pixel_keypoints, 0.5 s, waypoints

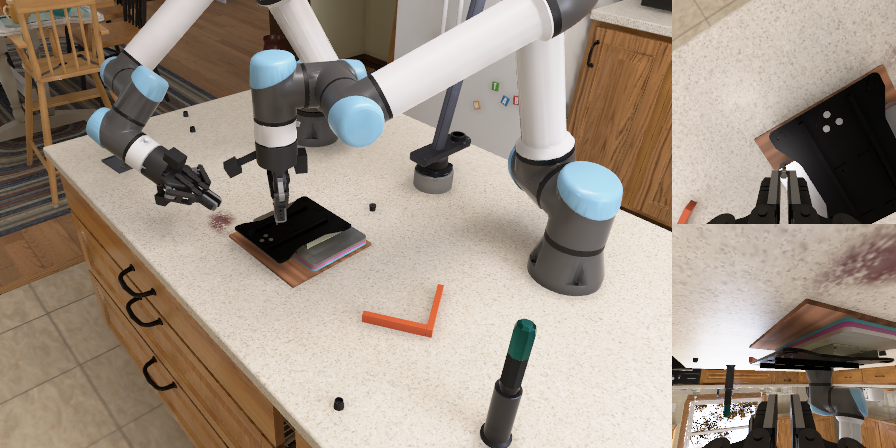R -272 -53 1227, 82 57 -3, 38 -52 76, 10. L -107 -29 1100, -1 82 57, -19 -56 81, 5. Camera 761, 1 -82 -57

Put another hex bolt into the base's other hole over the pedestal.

R307350584336416606345409603 L445387530446465524451471532
